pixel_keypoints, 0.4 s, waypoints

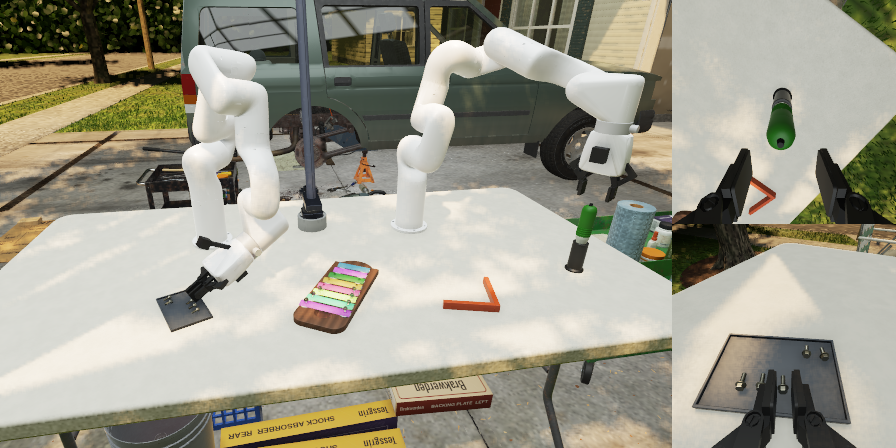R -341 162 1024, -69 65 -32, -63 -32 71, 14. L 674 -88 1073, 0 91 41, 64 31 -70, 60. Camera 1360, 0 -91 -41

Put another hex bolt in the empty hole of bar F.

R398551498364603498359595498 L769380500
